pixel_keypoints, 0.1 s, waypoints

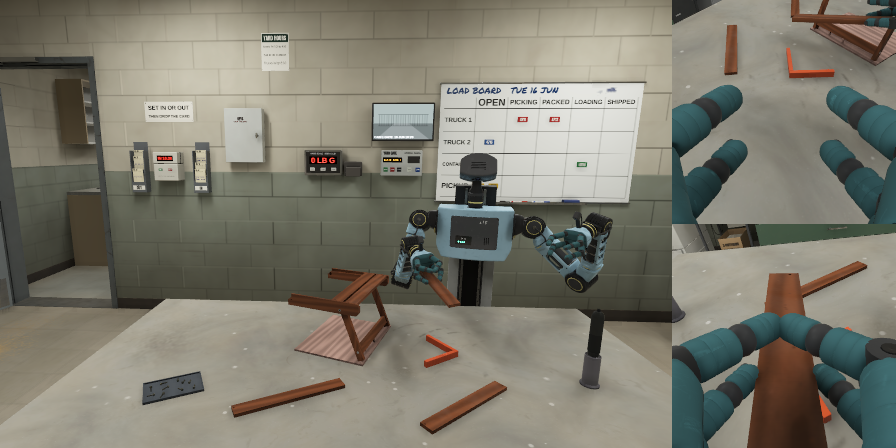R 330 176 1360, 16 43 -89, -98 17 -10, 0, tips 19 -8 127, 19 4 126, -19 25 131, -19 -23 131. L 756 88 1351, -84 41 -36, -45 -16 88, 46, tips 19 31 131, 19 -31 131, -19 -31 131, -19 31 131. Base. Camera 625, 0 -98 -18

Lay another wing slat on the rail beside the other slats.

R571540499581565496575567498t500503499i500496498m500475491r500523491 L742515500709533503730540497t500500500i500500500m500500500r500500500 B500501500
